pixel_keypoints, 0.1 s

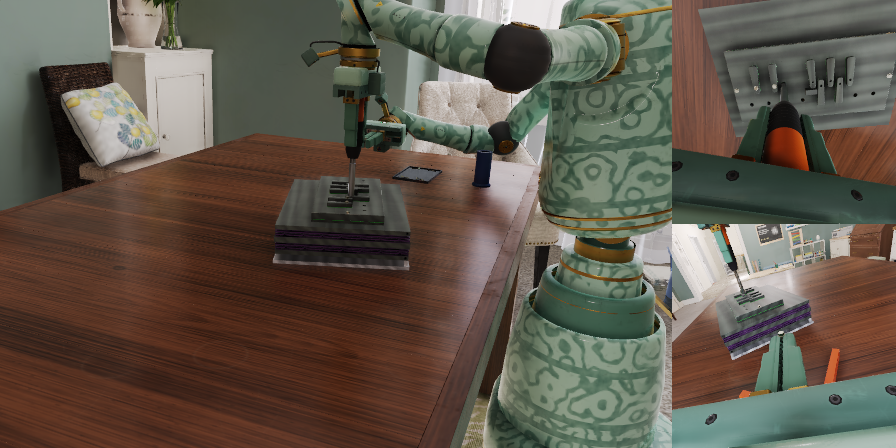R 74 -194 1481, -44 36 -82, -90 -17 41, 2. L 33 -150 1079, -4 95 31, 36 -28 89, 30. Base. Camera 391, 4 -95 -31

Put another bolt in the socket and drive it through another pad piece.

R548360500532378501527377499 L521269502519373489516375514 B500500500
